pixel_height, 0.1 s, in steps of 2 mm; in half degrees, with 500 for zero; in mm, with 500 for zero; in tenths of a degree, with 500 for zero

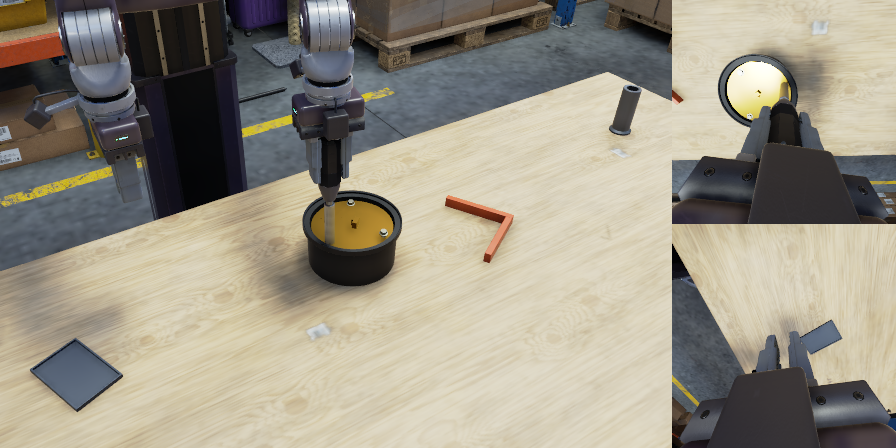R -292 527 753, 0 100 1, 47 2 -88, 16. L -10 542 823, 1 100 -1, -95 0 -31, 34. Base. Camera 1517, 0 62 79, 100 0 0

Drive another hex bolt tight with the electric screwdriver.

R128187495 L329171485500500500490 B500500500
